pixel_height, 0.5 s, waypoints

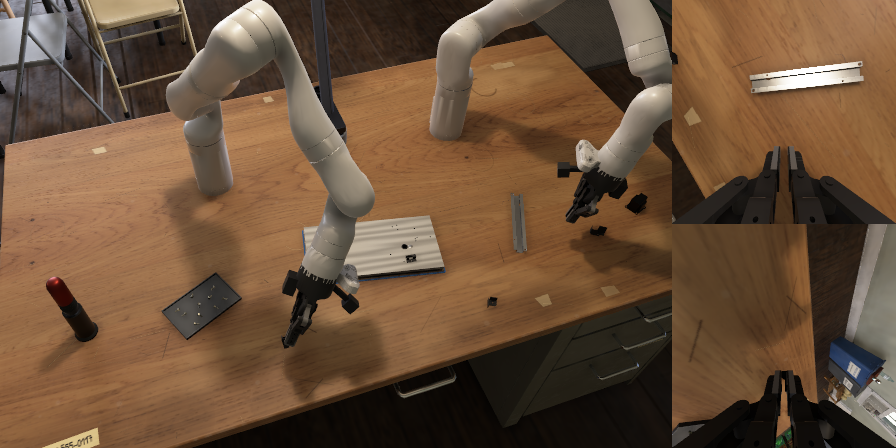R -85 1016 558, -37 80 -47, 5 -49 -87, 6. L 545 1010 864, -23 97 -5, 23 10 97, 8. Camera 1109, 0 77 63, 100 0 0

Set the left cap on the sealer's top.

R299309105475553469494 L608215060504515474501
